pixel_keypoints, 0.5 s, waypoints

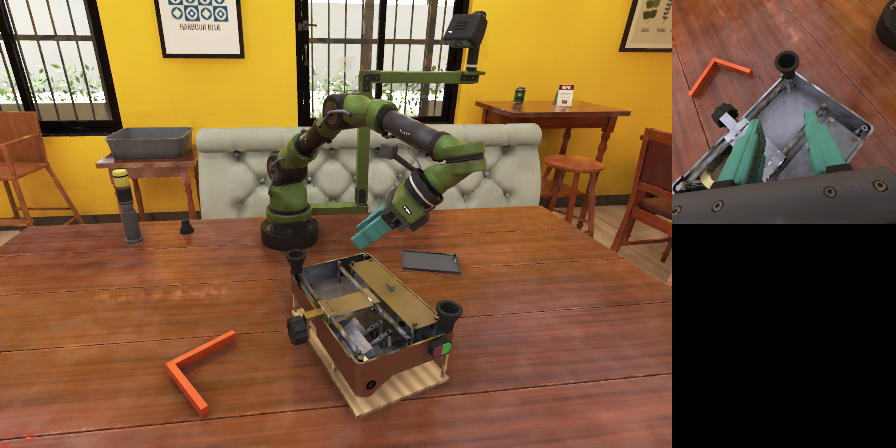R 50 19 727, -70 56 45, 24 -40 88, 42. Camera 535, 1 -91 -42

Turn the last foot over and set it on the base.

R505440546472501613499492575
